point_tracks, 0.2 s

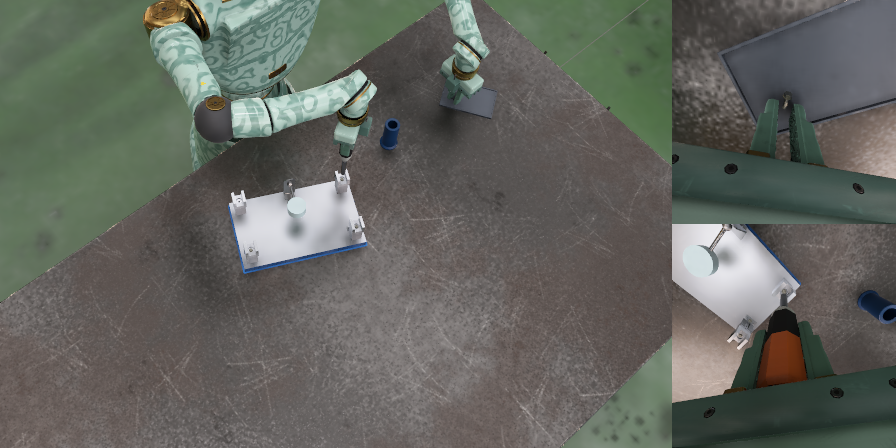R 27 -185 1807, -6 43 90, 28 -86 43, 30. L 326 -349 2148, -6 42 91, 67 69 -28, 13. Base. Camera 1795, 6 -42 -90
0: (350.5, 114.4, 1.699)
1: (343.6, 152.0, 1.796)
2: (349.5, 134.4, 1.818)
10: (462.6, 70.1, 2.039)
11: (457.7, 100.1, 2.144)
12: (449.2, 92.3, 2.153)
base: (0.000, 0.000, 0.000)

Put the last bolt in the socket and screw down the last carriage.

0: (350.4, 114.2, 1.698)
1: (345.3, 146.5, 1.802)
2: (347.8, 139.3, 1.810)
10: (462.6, 70.7, 2.042)
11: (457.8, 100.6, 2.146)
12: (449.3, 92.8, 2.155)
